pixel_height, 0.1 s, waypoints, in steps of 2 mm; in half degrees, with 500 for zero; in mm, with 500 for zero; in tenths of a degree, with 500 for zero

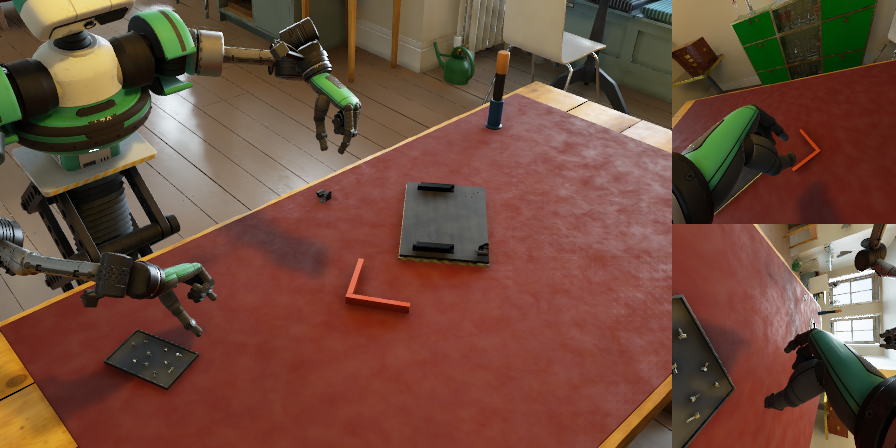R -249 885 968, 57 82 -6, 16 -3 99, 54, tips 15 -1 125, 15 92 125, 6 44 74, -10 40 66, -21 39 59. L -6 649 1184, -10 94 -32, -89 6 45, 11, tips 15 -29 125, 15 -65 126, 6 -44 74, -10 -40 67, -21 -39 60. Base. Camera 1720, 0 58 82, 100 0 0

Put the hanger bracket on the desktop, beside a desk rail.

R178298412507513518476t501517482i501482482m500500500r500500500l500500500 L332144536t500500500i499500500m500500499r500500500l500500499 B500500500
